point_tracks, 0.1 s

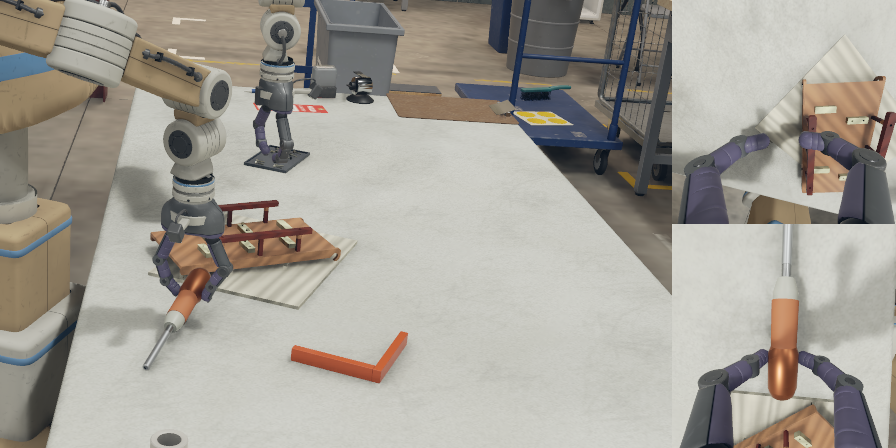R -213 96 1617, -8 91 40, -97 -16 19, 30, tips 0 -24 146, 0 22 145. L -116 -115 1960, -9 93 37, 46 36 -81, 30, tips 0 23 130, 0 -23 131. Base. Camera 739, 9 -93 -36
0: (192.0, 213.6, 1.569)
1: (206.1, 291.4, 1.613)
2: (174.0, 285.4, 1.622)
3: (0.000, -0.024, 0.146)
4: (0.000, 0.022, 0.145)
10: (274.5, 92.9, 1.917)
11: (275.5, 162.7, 1.940)
12: (264.0, 153.9, 1.981)
13: (0.000, 0.023, 0.130)
14: (0.000, -0.023, 0.131)
base: (0.000, 0.000, 0.000)

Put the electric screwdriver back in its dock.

0: (189.7, 200.8, 1.550)
1: (199.8, 277.8, 1.598)
2: (177.3, 273.6, 1.605)
3: (0.000, -0.012, 0.142)
4: (0.000, 0.006, 0.140)
10: (274.2, 92.7, 1.917)
11: (275.4, 162.6, 1.941)
12: (263.8, 153.7, 1.981)
